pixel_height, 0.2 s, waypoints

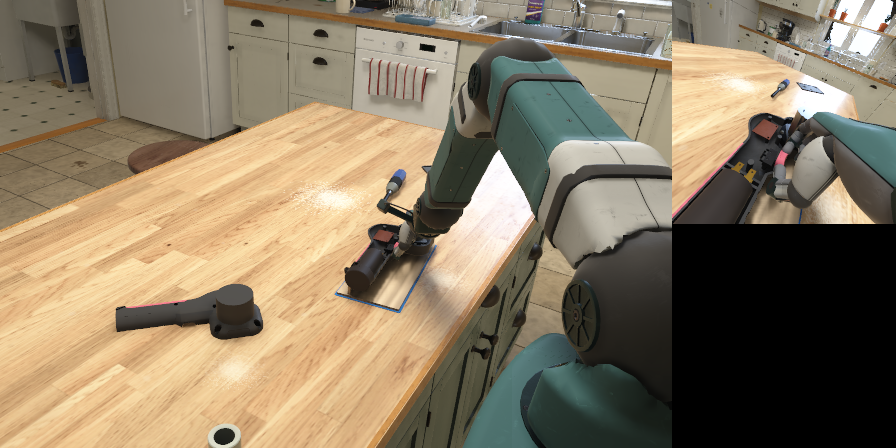R 155 611 1031, -33 92 20, 37 -6 93, 9, tips 17 29 107, 18 63 109, 7 44 66. Base. Camera 653, 2 47 88, 100 -4 0

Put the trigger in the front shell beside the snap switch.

R396250039500500500491t500502499i501495498m500500500 B500500500
